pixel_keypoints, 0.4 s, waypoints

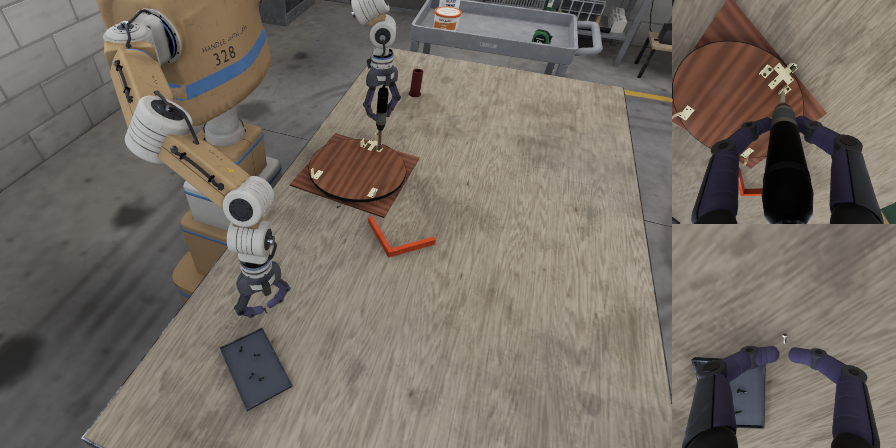R -154 187 943, 0 70 72, 84 -38 37, 9, tips 0 -13 130, 0 12 130. L 133 -323 1260, 5 72 69, 92 -31 25, 23, tips 0 20 146, 0 -20 146. Base. Camera 824, 1 -70 -71

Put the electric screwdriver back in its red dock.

R422576500423630500435621500t500501500i500500500 L545276499548333498539336501t500475489i500535482
